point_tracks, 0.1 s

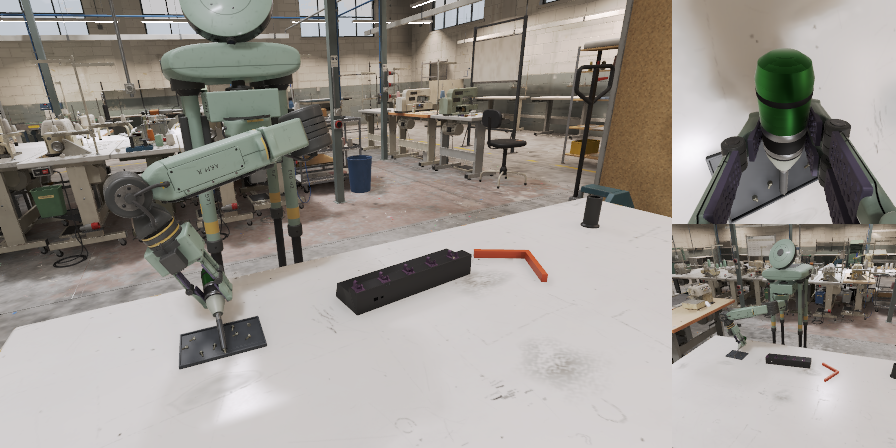R -239 136 744, 41 76 51, 88 -47 -1, 37. Base. Camera 429, -6 -94 -34
0: (175.0, 248.3, 0.683)
1: (200.7, 299.3, 0.744)
2: (226.0, 285.7, 0.743)
base: (0.000, 0.000, 0.000)

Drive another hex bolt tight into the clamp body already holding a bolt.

0: (176.9, 245.1, 0.687)
1: (203.8, 295.0, 0.747)
2: (222.1, 285.8, 0.748)
